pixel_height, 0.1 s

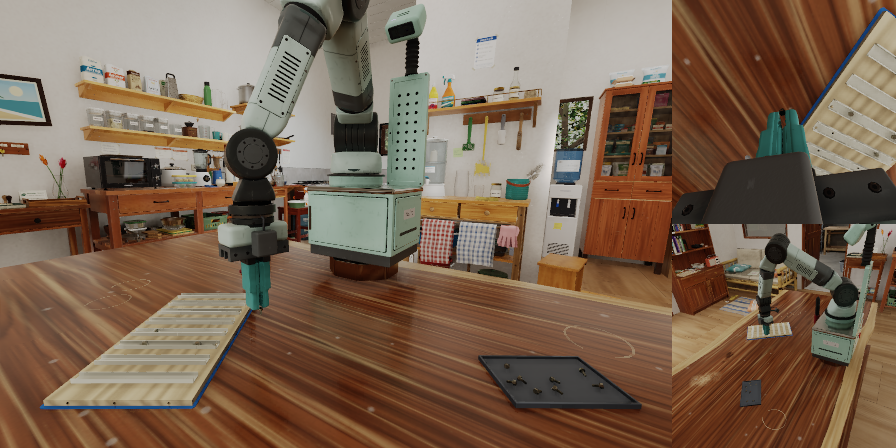R -124 196 455, 2 100 -2, -77 0 -64, 5. Camera 270, 0 16 99, 100 -1 0

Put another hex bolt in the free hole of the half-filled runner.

R240299069496525498499
